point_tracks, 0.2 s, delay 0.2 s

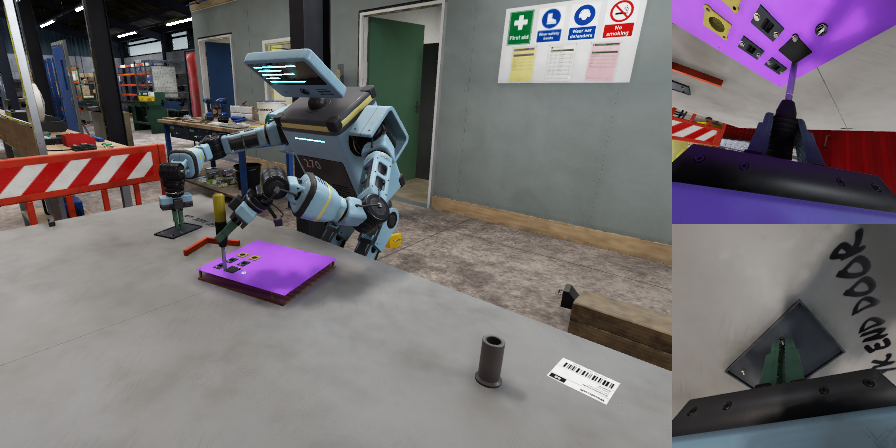R -601 6 1561, 0 95 32, 84 -18 51, 5. L -310 29 1106, -72 66 20, 3 32 -95, 30. Base. Camera 523, 0 -95 -32
0: (174.2, 194.2, 1.522)
1: (174.8, 225.1, 1.555)
2: (181.6, 223.9, 1.568)
10: (251.1, 204.1, 1.082)
11: (218.7, 236.9, 1.083)
12: (223.2, 230.6, 1.130)
base: (0.000, 0.000, 0.000)

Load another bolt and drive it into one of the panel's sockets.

0: (174.1, 194.5, 1.523)
1: (175.5, 225.2, 1.556)
2: (180.9, 224.3, 1.566)
10: (250.8, 205.6, 1.083)
11: (220.1, 236.6, 1.098)
12: (221.9, 234.0, 1.117)
